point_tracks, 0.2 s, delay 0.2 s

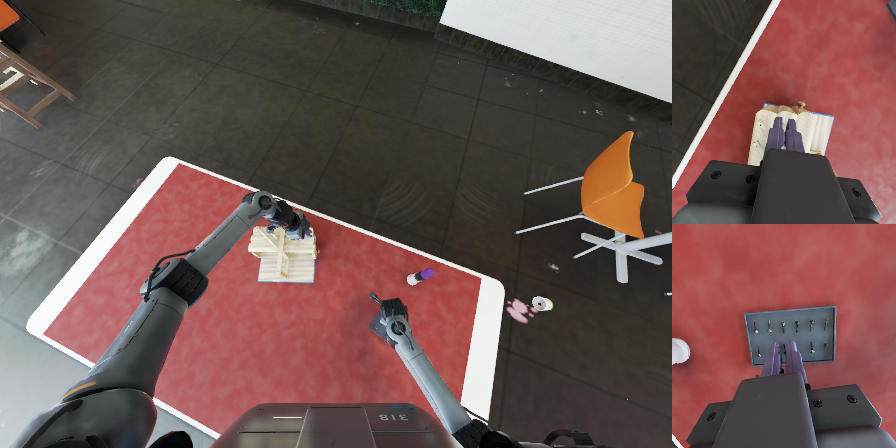R 224 381 920, 18 47 87, -54 78 -31, 10. L -113 40 898, 31 34 89, 0 93 -36, 6. Base. Head 0 69. Camera 1050, 0 -36 -93
0: (390.7, 312.3, 0.816)
1: (391.2, 312.5, 0.925)
2: (387.8, 319.2, 0.916)
10: (292.3, 222.7, 0.791)
11: (306.6, 236.1, 0.893)
12: (306.9, 229.9, 0.902)
base: (0.000, 0.000, 0.000)
head: (-0.001, 1.200)

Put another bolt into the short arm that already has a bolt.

0: (390.5, 312.1, 0.820)
1: (391.1, 312.3, 0.929)
2: (387.7, 318.9, 0.920)
10: (292.2, 223.0, 0.793)
11: (306.5, 235.5, 0.895)
12: (306.8, 230.8, 0.903)
head: (0.001, 1.199)
